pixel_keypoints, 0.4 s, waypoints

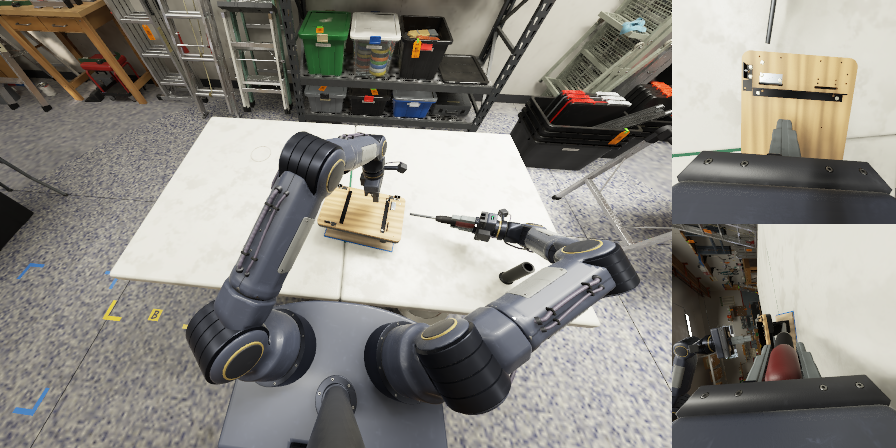R 440 -9 831, -85 -21 47, 26 61 75, 34. L 146 -93 815, 20 56 80, -27 82 -50, 0. Base. Camera 798, 0 -52 -85

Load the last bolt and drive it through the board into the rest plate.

R655506500617492515617497485 L537424500 B500500500
